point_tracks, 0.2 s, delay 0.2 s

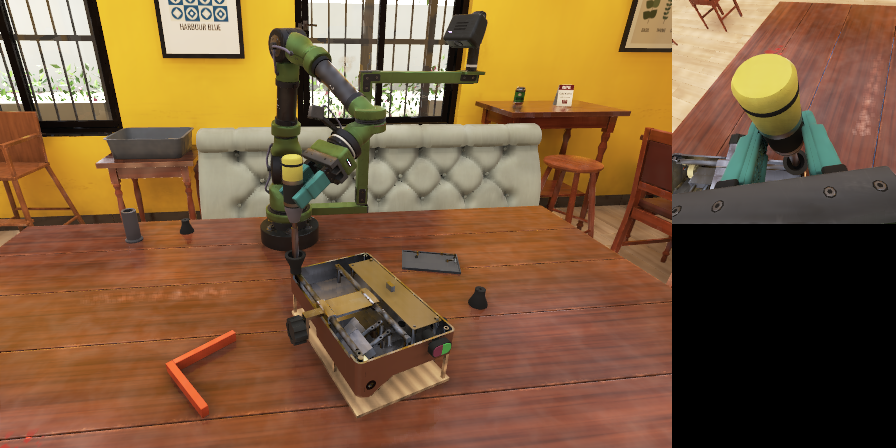R -77 -53 746, -67 71 -23, -61 -34 72, 37. Camera 535, 1 -91 -42
0: (336.5, 151.6, 0.773)
1: (301.9, 199.1, 0.725)
2: (285.6, 190.4, 0.766)

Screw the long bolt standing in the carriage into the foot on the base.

0: (336.1, 153.1, 0.775)
1: (299.9, 199.9, 0.730)
2: (286.5, 192.5, 0.764)
